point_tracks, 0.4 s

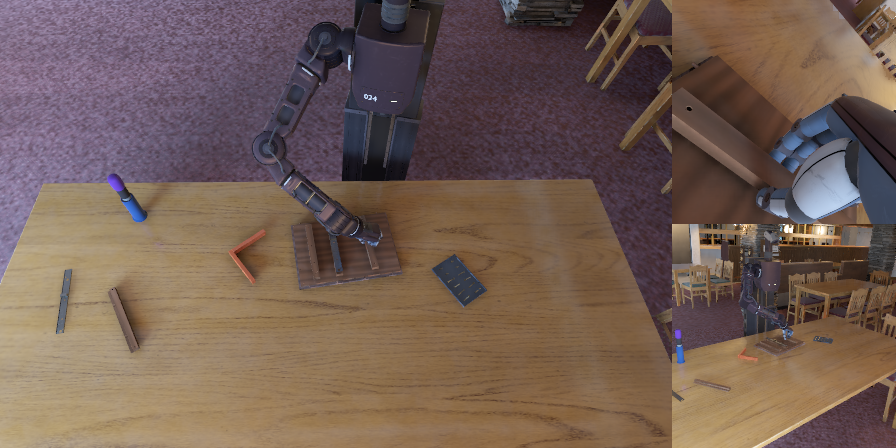R 102 50 1316, 2 52 86, 98 -16 7, 17, tips 13 24 105, 20 53 105, 5 53 106, -8 35 51, -18 34 46. Base. Camera 1180, 2 -52 -85
0: (369.2, 219.0, 1.213)
1: (361.6, 239.9, 1.315)
2: (373.0, 238.0, 1.317)
3: (0.013, 0.024, 0.105)
4: (0.020, 0.053, 0.105)
5: (0.005, 0.053, 0.106)
6: (-0.008, 0.035, 0.051)
7: (-0.018, 0.034, 0.046)
base: (0.000, 0.000, 0.000)

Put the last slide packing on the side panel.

0: (368.8, 219.8, 1.218)
1: (363.8, 240.3, 1.319)
2: (370.5, 239.1, 1.321)
3: (0.013, 0.031, 0.103)
4: (0.020, 0.050, 0.105)
5: (0.005, 0.049, 0.105)
6: (-0.008, 0.034, 0.051)
